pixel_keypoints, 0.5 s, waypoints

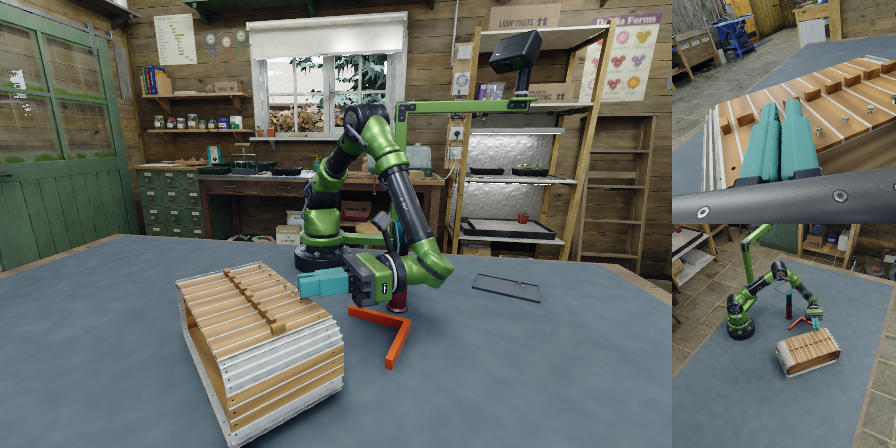R -45 93 472, -96 9 -26, -28 -23 93, 6. Camera 366, 0 -97 -26

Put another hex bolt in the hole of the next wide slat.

R542579499470599505468590494
